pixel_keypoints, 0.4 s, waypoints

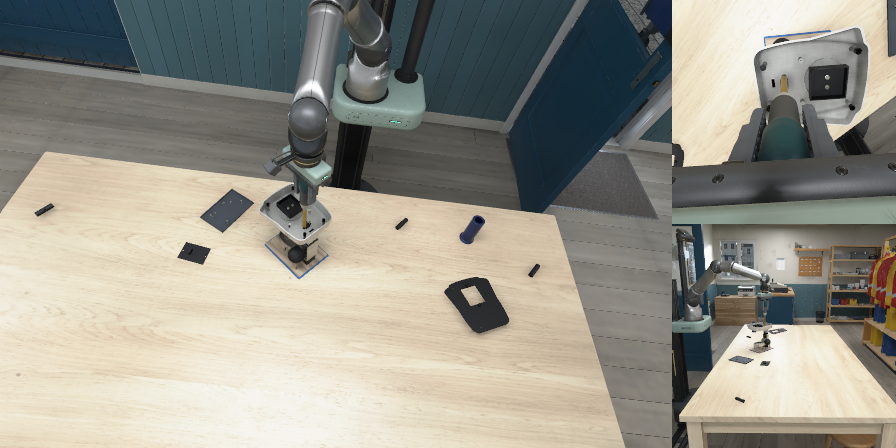R -73 -73 909, -9 56 82, -70 -62 35, 34. Base. Camera 1788, 9 -57 -82

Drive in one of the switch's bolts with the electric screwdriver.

R470403506474464508462447504 B500500500
